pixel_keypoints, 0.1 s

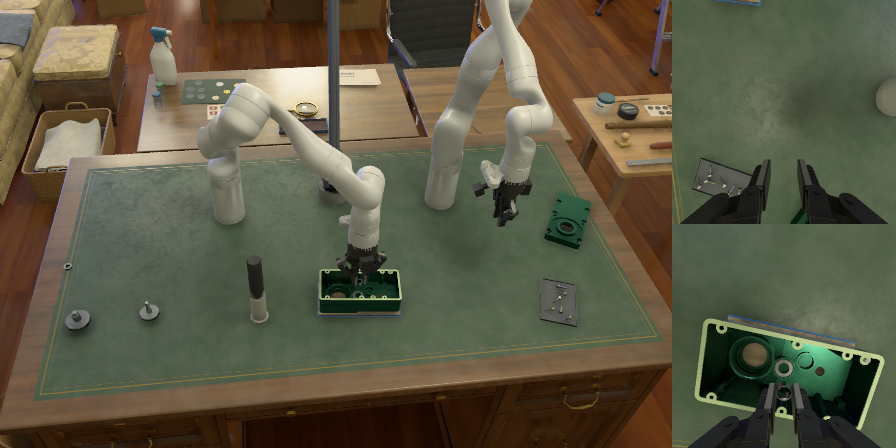R 62 136 1617, -3 70 71, 97 -14 18, 16. L 441 -24 1671, -3 70 71, -13 -71 70, 28. Camera 1349, 2 -70 -71

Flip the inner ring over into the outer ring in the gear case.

R524540513516586513526584512 L672435500659476500665494500
